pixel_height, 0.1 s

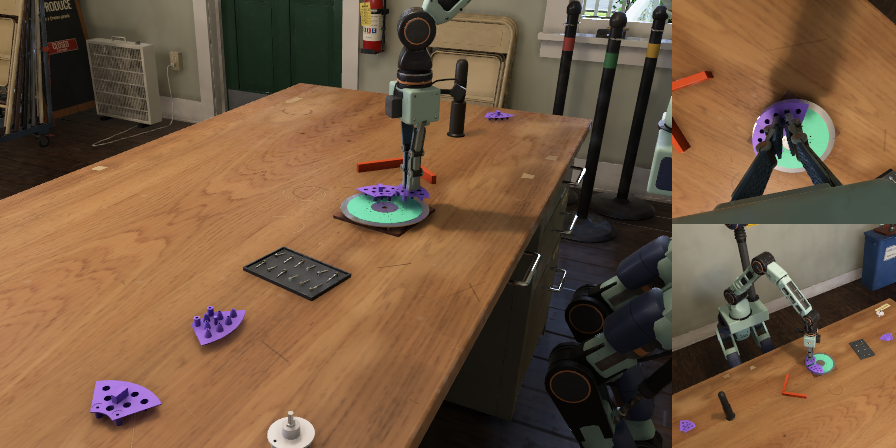R 148 443 1156, 3 100 0, 33 -1 -94, 7. Base. Camera 509, 0 42 91, 100 -1 0

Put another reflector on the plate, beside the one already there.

R411180061500499501498
